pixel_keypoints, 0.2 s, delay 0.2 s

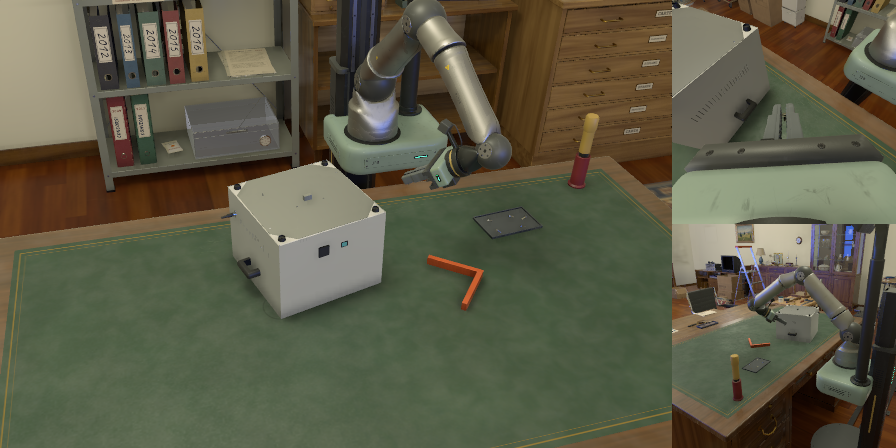R 170 -108 1718, -74 21 64, 46 -54 70, 6. Base. Camera 1065, 2 -82 -57

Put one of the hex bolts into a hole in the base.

R593400499540413477542406475
